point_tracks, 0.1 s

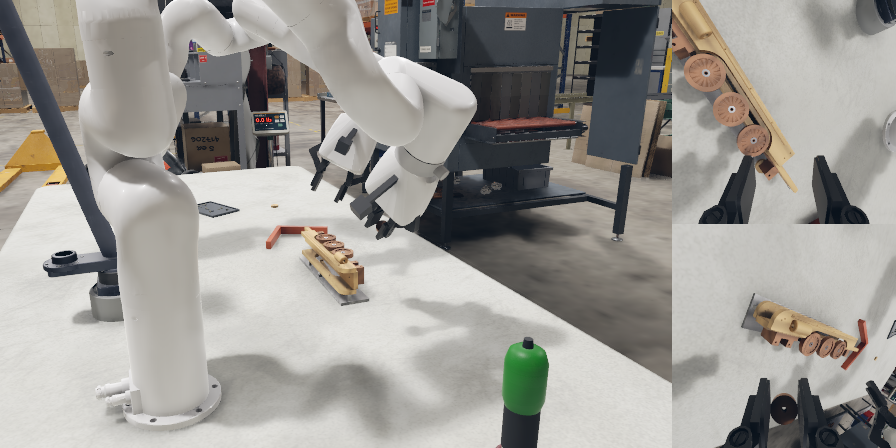R 79 -5 976, -31 63 71, -63 -70 35, 22. L -14 -78 1177, -45 89 5, -89 -45 7, 46. Camera 1201, -1 -96 -29
0: (408.4, 172.0, 0.891)
1: (388.4, 228.8, 0.969)
2: (372.7, 212.0, 0.983)
10: (354.1, 133.6, 1.171)
11: (314.2, 178.6, 1.180)
12: (342.3, 192.6, 1.175)

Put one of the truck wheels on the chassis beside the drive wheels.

0: (399.3, 171.0, 0.889)
1: (373.7, 212.3, 0.988)
2: (364.1, 194.1, 0.996)
10: (354.5, 128.4, 1.176)
11: (314.9, 173.1, 1.170)
12: (342.8, 187.2, 1.183)
